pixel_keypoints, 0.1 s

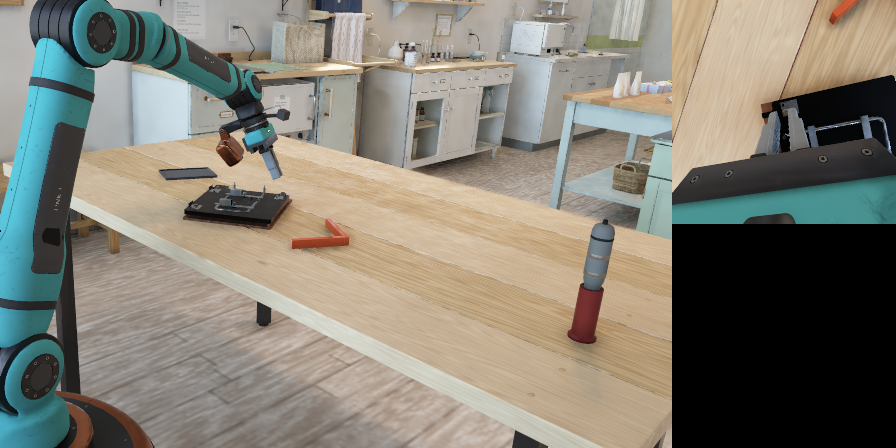R -152 -129 1741, 36 90 24, -15 31 -94, 13. Base. Camera 1297, 7 -94 -32

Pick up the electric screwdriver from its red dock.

R421357500 B500485500
